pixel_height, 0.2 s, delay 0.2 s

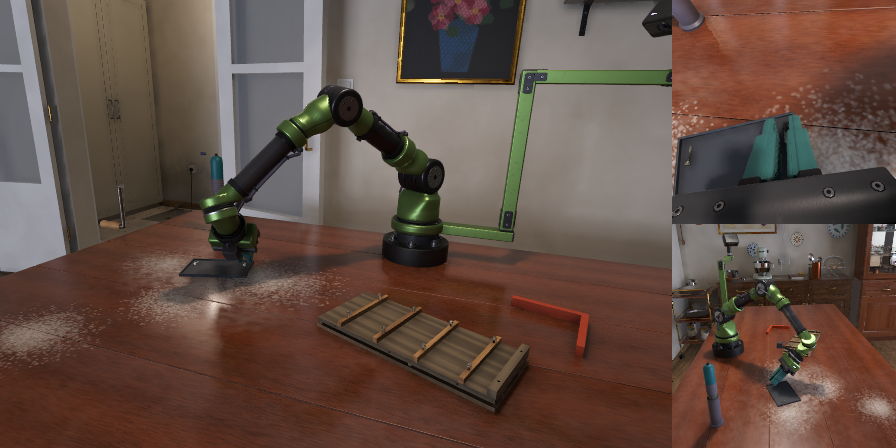R -204 341 900, 5 70 72, 100 0 -7, 13. Camera 371, 1 27 96, 100 -3 0

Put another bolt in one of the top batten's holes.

R243256025499508500500
